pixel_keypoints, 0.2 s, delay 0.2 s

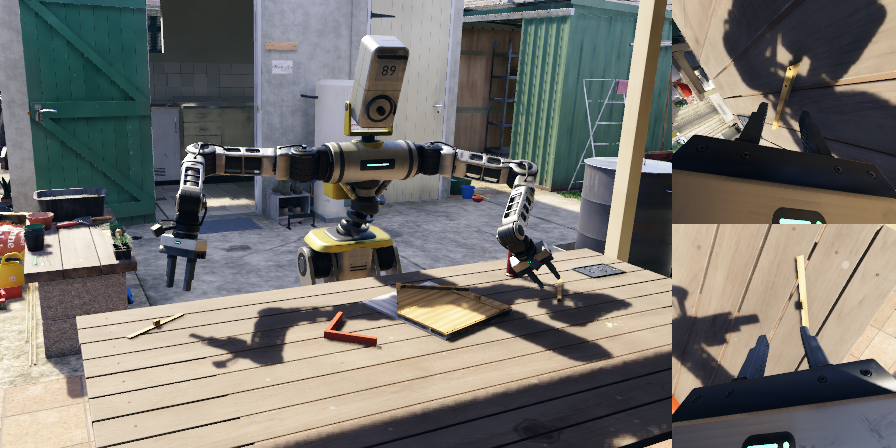R -396 152 1575, -14 99 2, -90 -13 42, 44. L 631 164 1863, 64 66 39, -76 51 41, 44. Base. Camera 666, 3 -97 -25

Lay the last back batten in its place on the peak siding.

R329518491332594488312584495 L689542500 B500500500
